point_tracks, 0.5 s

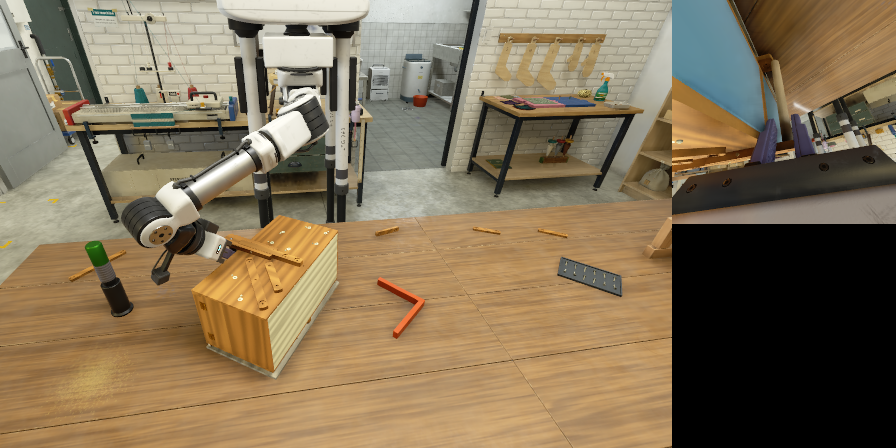R -245 66 752, 25 31 92, -91 -25 33, 21. Base. Camera 1380, 2 -84 -54
0: (190.3, 238.3, 0.642)
1: (232.3, 255.2, 0.745)
2: (217.5, 250.0, 0.759)
base: (0.000, 0.000, 0.000)

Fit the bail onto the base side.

0: (188.4, 205.1, 0.598)
1: (226.9, 238.5, 0.696)
2: (205.6, 236.2, 0.704)
